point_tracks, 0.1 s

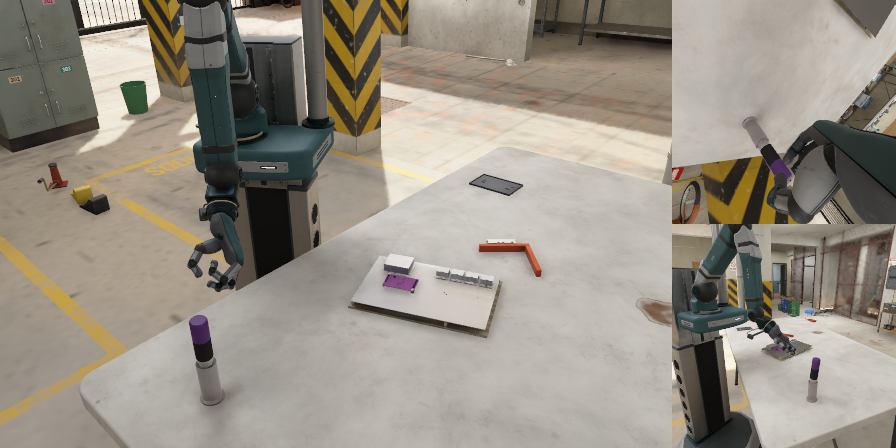R -261 113 1098, -54 68 -50, 79 61 -2, 7, tips 17 32 106, 18 63 108, 6 44 75. Base. Camera 815, -4 -88 -48
0: (238.5, 238.7, 1.158)
1: (194.4, 277.4, 1.098)
2: (205.2, 285.8, 1.098)
3: (0.017, 0.032, 0.106)
4: (0.018, 0.063, 0.108)
5: (0.006, 0.044, 0.075)
base: (0.000, 0.000, 0.000)

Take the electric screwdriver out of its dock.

0: (236.3, 238.7, 1.159)
1: (191.7, 277.2, 1.099)
2: (202.6, 285.8, 1.098)
4: (0.018, 0.063, 0.107)
base: (0.022, 0.001, 0.103)
